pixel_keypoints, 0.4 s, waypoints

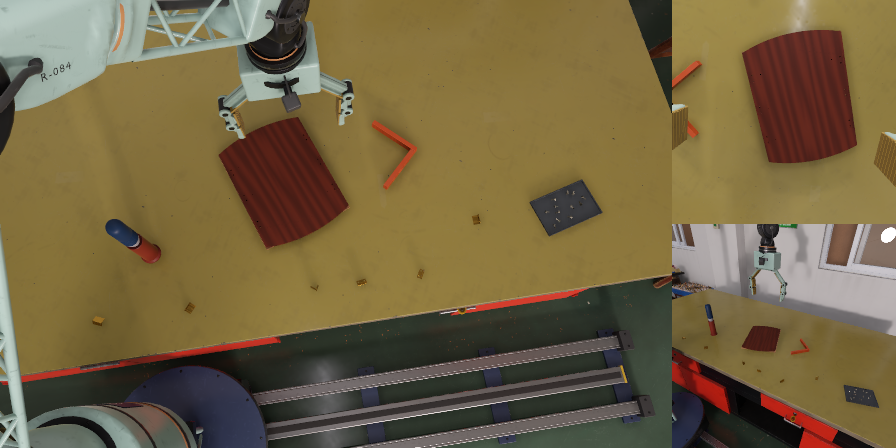R -86 -190 1013, 1 30 95, -99 14 -3, 176. Base. Camera 1235, -1 -30 -95

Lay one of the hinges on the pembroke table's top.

R449305511
